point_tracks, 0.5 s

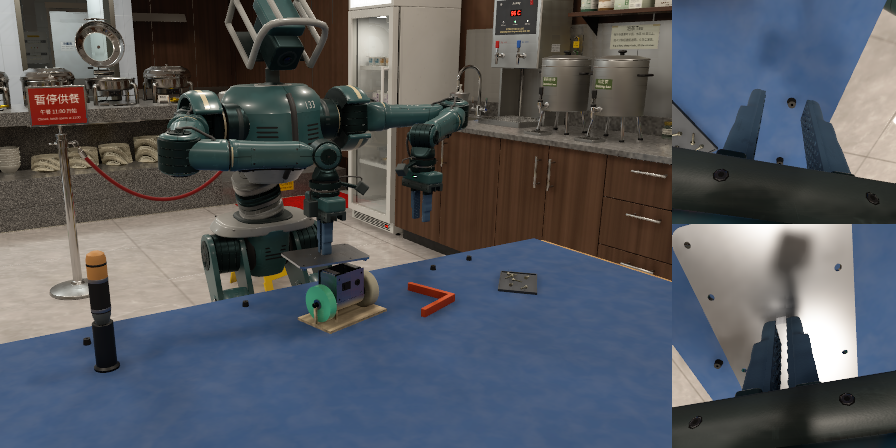R -24 53 1430, 0 97 26, 46 23 -86, 7. L 223 -22 1701, 0 97 26, -52 -22 82, 32. Base. Camera 590, -1 -97 -26
0: (323.9, 194.0, 1.400)
1: (321.2, 245.5, 1.442)
2: (326.7, 248.7, 1.419)
10: (421.4, 169.4, 1.670)
11: (413.6, 212.5, 1.722)
12: (426.1, 216.6, 1.679)
base: (0.000, 0.000, 0.000)

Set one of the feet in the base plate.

0: (340.0, 202.9, 1.428)
1: (336.0, 253.6, 1.467)
2: (343.6, 256.0, 1.450)
10: (432.2, 199.2, 1.748)
11: (421.8, 240.7, 1.790)
12: (440.0, 242.9, 1.768)
